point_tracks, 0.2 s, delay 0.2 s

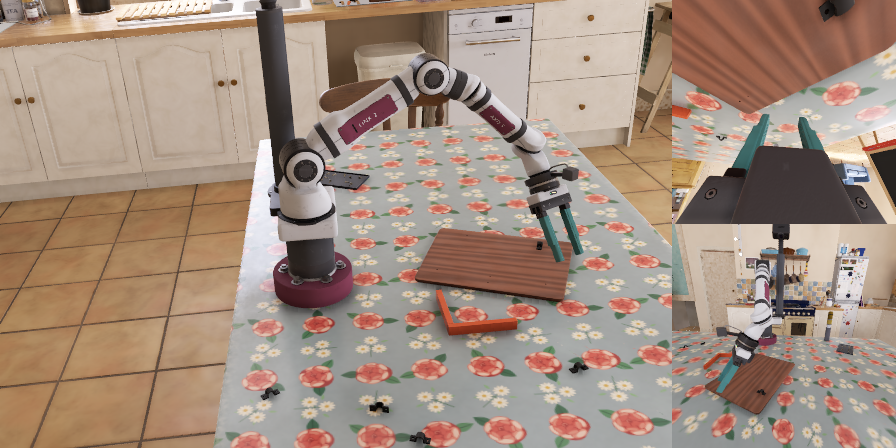R 485 59 1474, 32 94 -7, 88 -27 38, 42. Camera 819, -7 -89 -46
0: (547.6, 197.3, 1.482)
1: (556.0, 255.8, 1.462)
2: (578.6, 247.2, 1.486)

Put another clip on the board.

0: (580.0, 214.6, 1.380)
1: (566.7, 276.0, 1.391)
2: (596.3, 275.0, 1.386)
